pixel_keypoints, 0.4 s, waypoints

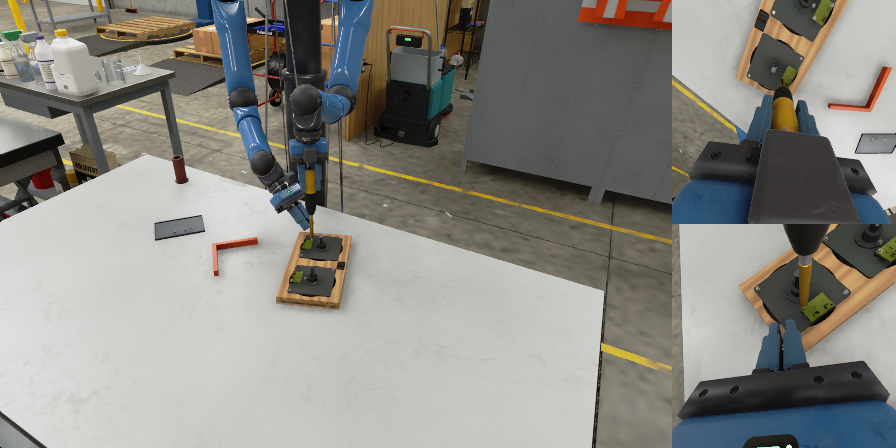R -86 1 1327, 59 81 -1, -61 44 -66, 7. L -69 -103 1193, 2 90 43, -99 9 -14, 31. Base. Camera 791, 1 -83 -55

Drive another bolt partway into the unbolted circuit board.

R447450500474495502466503498 L471377502469442503477441500 B500500500
